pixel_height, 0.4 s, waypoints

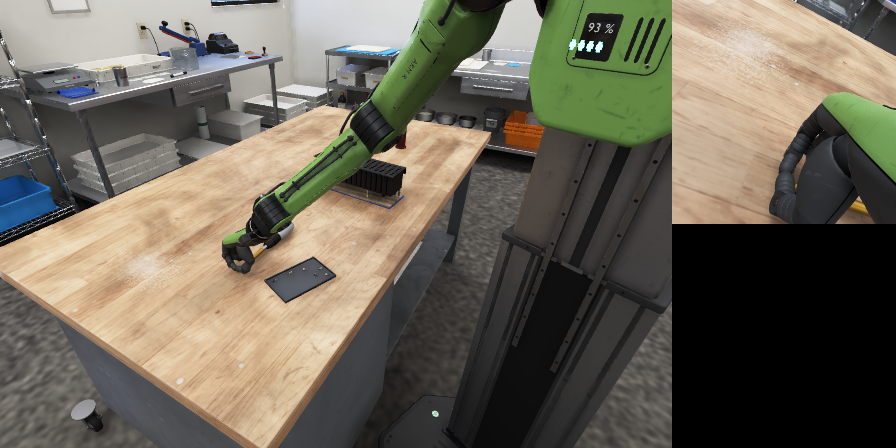R -249 602 722, -11 99 -11, -80 -2 60, 0, tips 18 38 106, 19 51 107, 7 45 64, -10 42 57. Base. Camera 606, 0 54 84, 100 0 0

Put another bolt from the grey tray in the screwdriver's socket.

R238271000501500501500t501503498i500497498m500500500r500499501 B500500500
